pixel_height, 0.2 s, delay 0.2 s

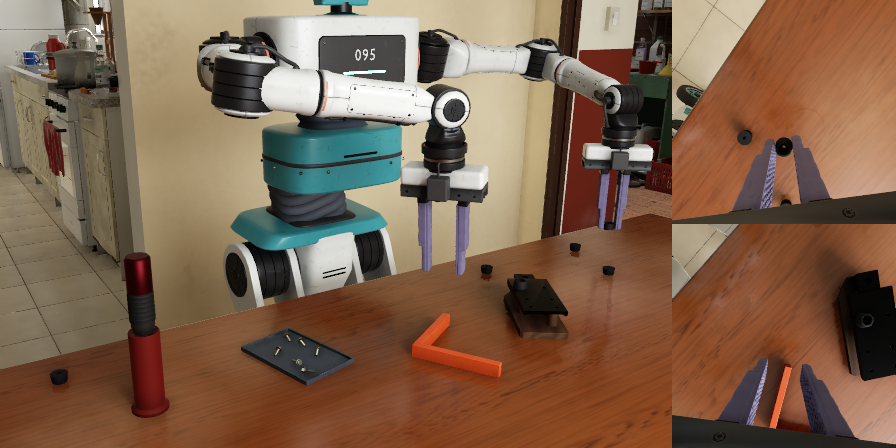R 175 380 1040, 5 100 7, 92 -2 -39, 44. L 581 411 1380, 1 100 0, 98 -1 -21, 22. Base. Camera 480, 0 29 96, 100 0 0

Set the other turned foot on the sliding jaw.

R383269097506529498500 L596231075499496501494 B500500500
